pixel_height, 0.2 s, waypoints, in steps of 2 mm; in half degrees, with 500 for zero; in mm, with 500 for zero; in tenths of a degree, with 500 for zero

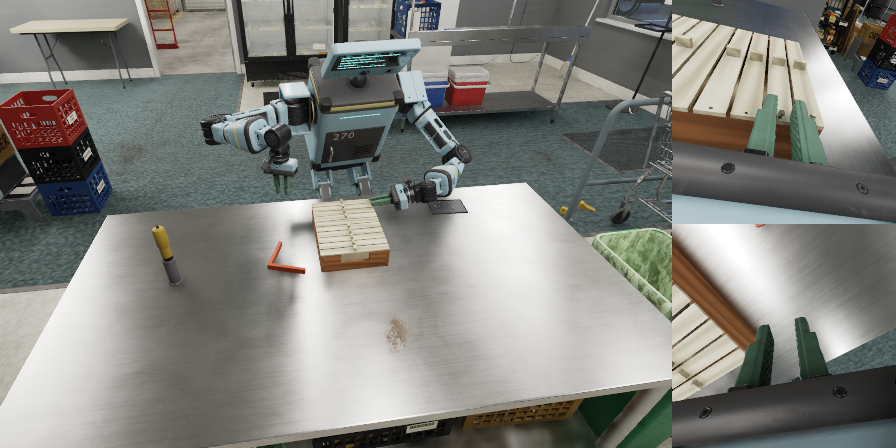R -194 742 1201, -1 100 -1, -97 -1 23, 22. L 145 829 1259, -98 18 -6, -6 0 100, 14. Base. Camera 1681, 0 60 80, 100 0 0

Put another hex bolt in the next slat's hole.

R281189470 L377197434500500500504 B500500500
